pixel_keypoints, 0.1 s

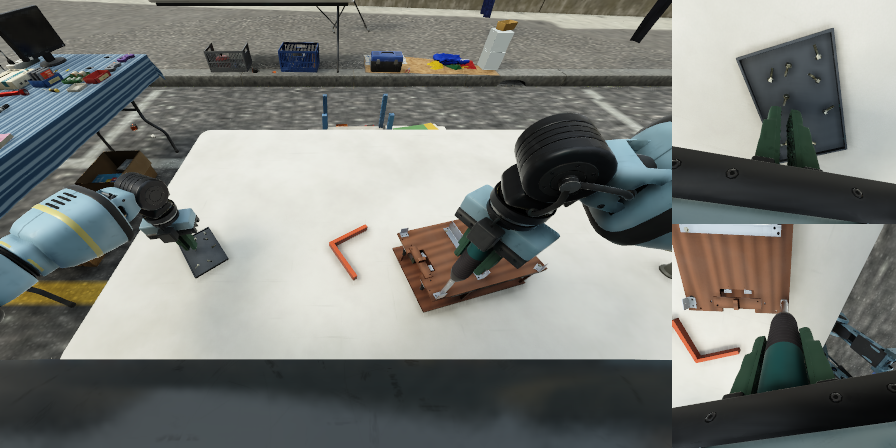R 236 60 417, 1 62 79, 51 68 -54, 33. L -411 59 675, 1 62 79, 98 -15 11, 8. Base. Camera 606, 0 -62 -78

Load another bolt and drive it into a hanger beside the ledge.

R673484502629543482638557523 L330489500360529500347531499 B500500500
